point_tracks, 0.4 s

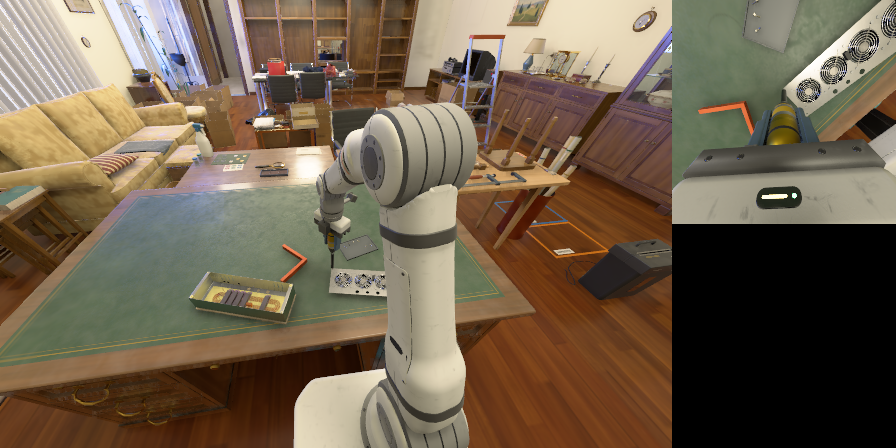R -13 64 749, 0 75 66, 75 44 -49, 33. Base. Camera 709, 0 -75 -66
0: (330.9, 214.5, 0.670)
1: (325.4, 238.5, 0.762)
2: (337.1, 246.2, 0.736)
base: (0.000, 0.000, 0.000)

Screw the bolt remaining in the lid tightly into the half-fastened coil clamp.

0: (329.0, 211.8, 0.655)
1: (327.3, 238.9, 0.740)
2: (331.8, 241.8, 0.730)
